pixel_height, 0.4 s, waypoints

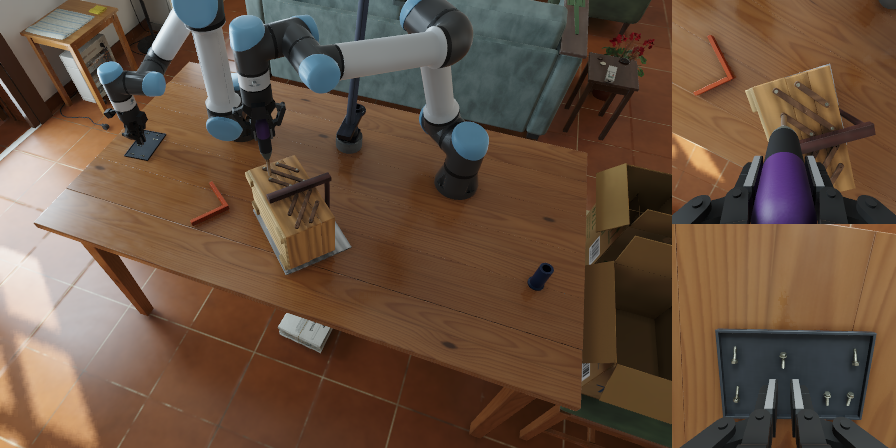R -718 1120 1241, 0 100 1, 22 -1 98, 11. L -190 789 903, 0 100 0, 98 0 18, 35. Camera 1169, 0 80 60, 100 0 0

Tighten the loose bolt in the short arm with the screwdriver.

L263135365500500500490
